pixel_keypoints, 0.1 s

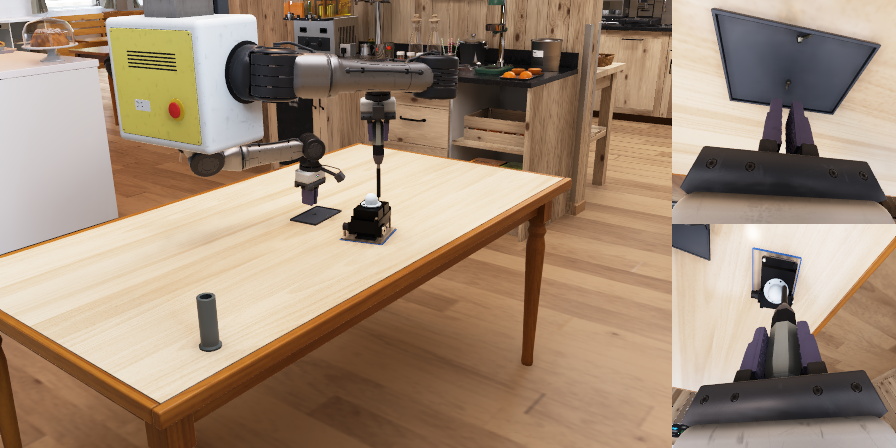R 117 -246 1956, 3 93 36, 100 -2 -4, 30. L -83 -75 2210, -4 92 39, -55 30 -78, 9. Base. Camera 733, -3 -94 -34

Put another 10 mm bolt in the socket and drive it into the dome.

R541303500538367499545367500 L474418504469474502477469506 B500500500
